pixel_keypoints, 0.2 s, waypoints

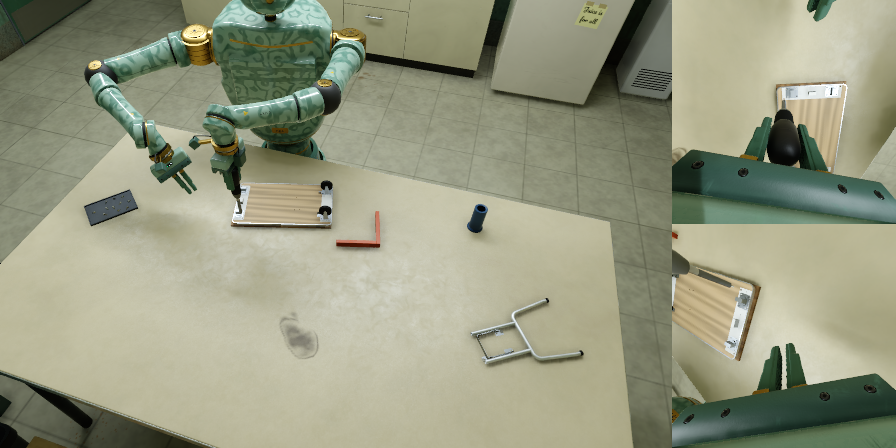R -451 -111 1419, 43 69 58, -80 59 -11, 8. L -292 -123 1306, -1 65 76, 30 -72 62, 34. Base. Camera 1854, 1 -65 -76

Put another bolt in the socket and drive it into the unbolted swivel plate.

R320402497349443500338451502 L391387502401428499395443504 B500500500
